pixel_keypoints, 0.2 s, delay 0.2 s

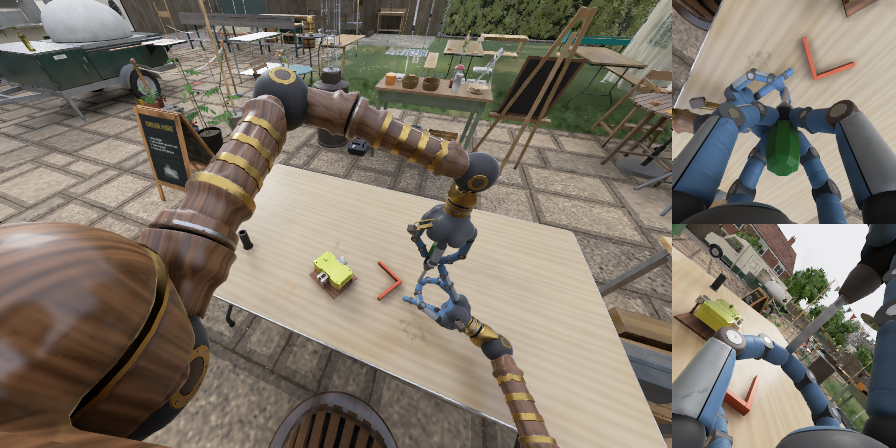R 284 204 781, -72 -61 32, 67 -53 51, 0, tips 0 -7 163, 138 0 164, 0 8 163, -140 0 163. L 286 94 668, -1 71 71, -88 -34 33, 25, tips 0 22 178, 22 0 179, 0 -23 178, -22 0 178. Base. Head 23 46. Camera 1638, 0 -70 -72

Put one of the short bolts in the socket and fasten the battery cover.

R611624500579590500582584500t500501499i503500498m500498499r500500500 L610498484591539482601545489t502474483i461501473m499538473r538500473 B500500500 E499500
